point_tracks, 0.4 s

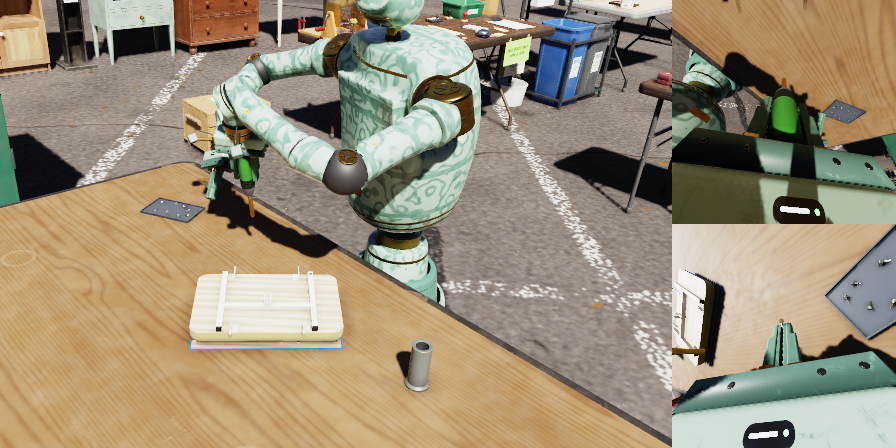R -329 -77 1743, -19 96 -19, -62 3 78, 2. L -206 -115 1520, 2 71 71, -98 -12 15, 33. Base. Camera 849, 6 -88 -47
0: (220.8, 151.1, 1.766)
1: (212.4, 193.6, 1.734)
2: (208.5, 194.1, 1.751)
10: (239.1, 131.1, 1.435)
11: (234.4, 171.7, 1.524)
12: (256.6, 174.2, 1.516)
base: (0.000, 0.000, 0.000)

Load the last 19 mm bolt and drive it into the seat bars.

0: (248.2, 164.4, 1.772)
1: (238.5, 201.4, 1.709)
2: (231.4, 200.7, 1.714)
10: (224.4, 129.8, 1.461)
11: (223.2, 167.6, 1.555)
12: (240.9, 169.7, 1.549)
